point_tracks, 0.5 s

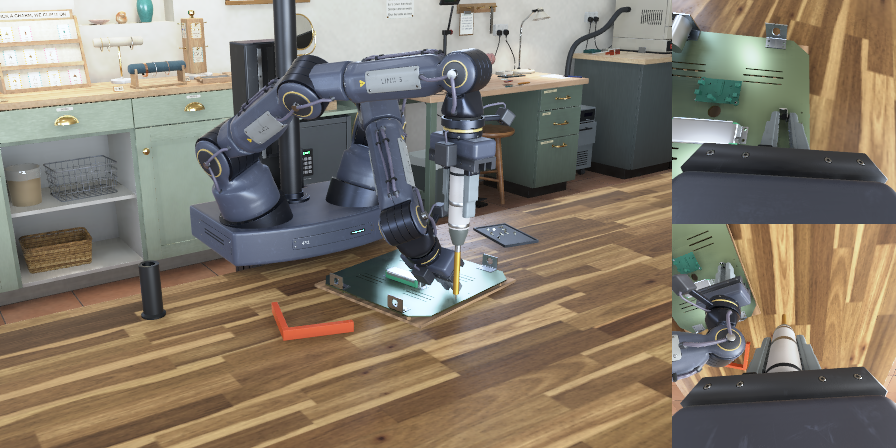R 206 -28 1244, 1 95 31, 55 25 -80, 35. L 232 122 1496, 50 55 67, 69 21 -69, 13. Base. Camera 614, -2 -95 -31
0: (461.4, 135.1, 1.207)
1: (447.5, 202.2, 1.266)
2: (469.8, 209.9, 1.222)
10: (425.5, 252.4, 1.415)
11: (457.2, 285.9, 1.484)
12: (444.0, 281.6, 1.507)
base: (0.000, 0.000, 0.000)

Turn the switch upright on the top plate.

0: (431.9, 131.0, 1.205)
1: (426.3, 200.6, 1.250)
2: (433.4, 203.5, 1.234)
10: (430.9, 231.5, 1.413)
11: (457.2, 272.9, 1.477)
12: (445.4, 269.1, 1.497)
